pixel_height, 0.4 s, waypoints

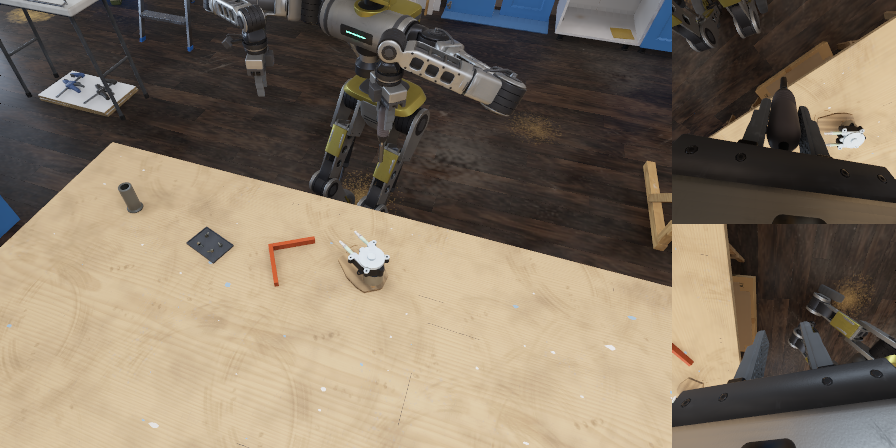R -227 755 1181, 0 100 0, 3 0 100, 40. L 125 721 968, 0 100 0, 39 0 -92, 32. Base. Camera 1002, 0 76 65, 100 1 0

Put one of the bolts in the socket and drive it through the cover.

R261086247500501501500 L382120282500500500490 B541505624
